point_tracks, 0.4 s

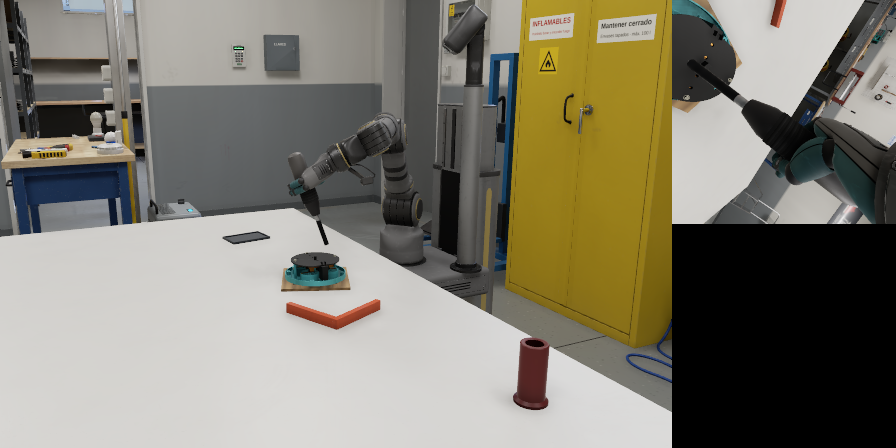R -98 -77 1373, -67 28 69, -56 40 -72, 0, tips 14 38 101, 17 42 103, 4 31 101. Base. Camera 448, -1 -97 -23
0: (326.7, 170.4, 1.290)
1: (294.1, 187.0, 1.380)
2: (288.7, 190.3, 1.366)
3: (0.014, 0.038, 0.101)
4: (0.017, 0.042, 0.103)
5: (0.004, 0.031, 0.101)
base: (0.000, 0.000, 0.000)

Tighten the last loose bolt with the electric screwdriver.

0: (320.8, 182.5, 1.274)
1: (282.4, 189.0, 1.357)
2: (276.4, 190.4, 1.341)
3: (0.021, 0.065, 0.085)
4: (0.016, 0.015, 0.084)
5: (0.004, 0.033, 0.103)
